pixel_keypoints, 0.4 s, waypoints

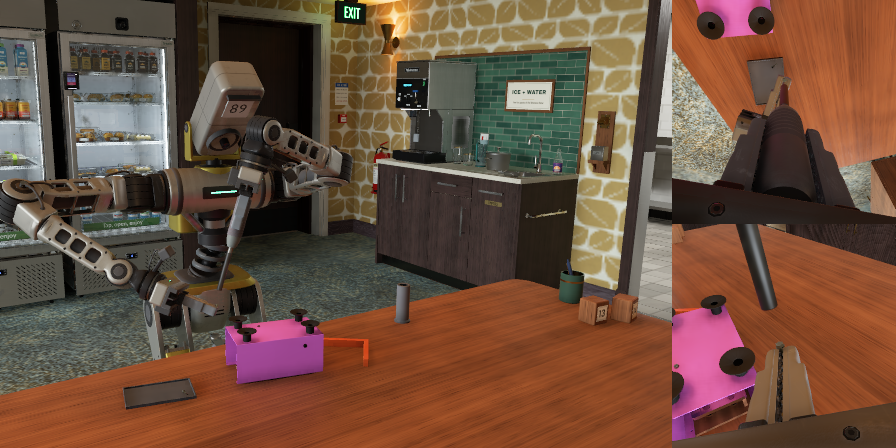R -271 186 1364, 93 38 1, 0 1 -100, 2. L -213 -1 1361, -28 96 1, 10 4 -99, 32. Base. Camera 1411, 2 -98 -20

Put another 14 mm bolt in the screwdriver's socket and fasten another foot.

R324595501376625498374627503 L417426501401506504402505497 B499500500
